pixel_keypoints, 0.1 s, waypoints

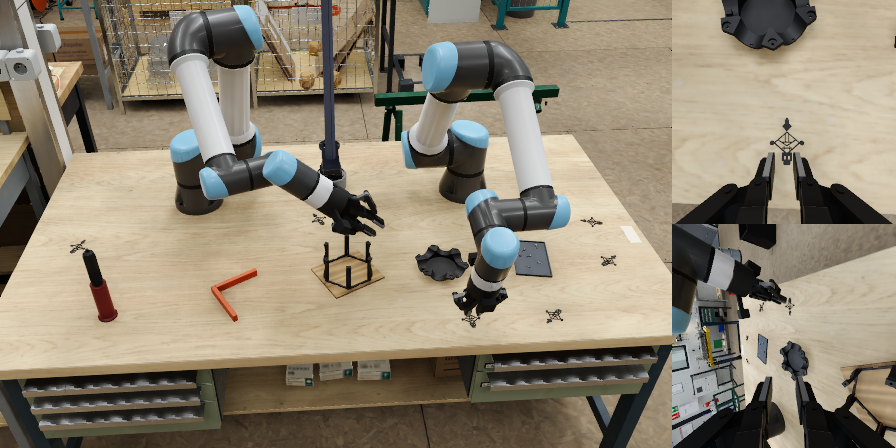R 86 3 1526, 77 47 43, -63 63 45, 25. L 337 206 1546, -2 58 81, 99 -8 8, 20. Camera 1168, -1 -79 -61

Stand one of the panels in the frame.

R496463500541491500528509500 L647598510643634509630635510
